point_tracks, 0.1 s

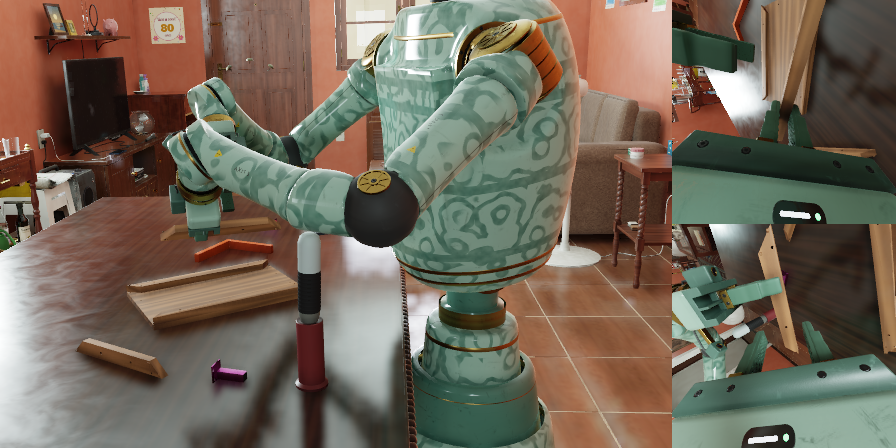R -184 -49 1177, 22 85 -48, -16 52 84, 50. L -223 8 1130, -17 51 84, 21 85 -48, 13. Base. Camera 483, -3 -97 -26
0: (217.5, 139.0, 1.235)
1: (228.0, 182.7, 1.148)
2: (226.7, 205.5, 1.207)
10: (199.5, 187.3, 1.029)
11: (200.5, 236.7, 1.122)
12: (198.2, 219.3, 1.138)
base: (0.000, 0.000, 0.000)

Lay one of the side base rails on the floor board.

0: (217.5, 140.6, 1.234)
1: (228.1, 184.9, 1.148)
2: (226.8, 206.7, 1.204)
10: (199.5, 187.2, 1.029)
11: (200.1, 233.1, 1.126)
12: (198.6, 222.7, 1.135)
